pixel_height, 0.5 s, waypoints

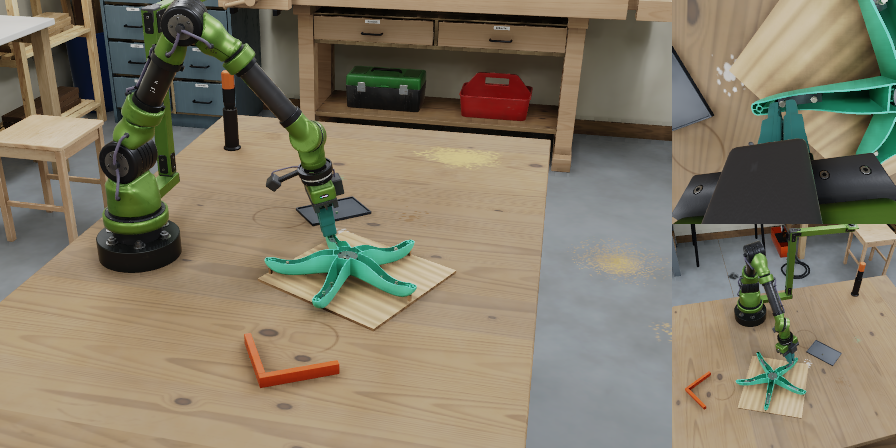R -21 756 1543, 17 97 16, 24 11 -96, 6. Camera 809, 0 44 90, 100 1 0

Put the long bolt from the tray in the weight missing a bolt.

R327228050500500500494
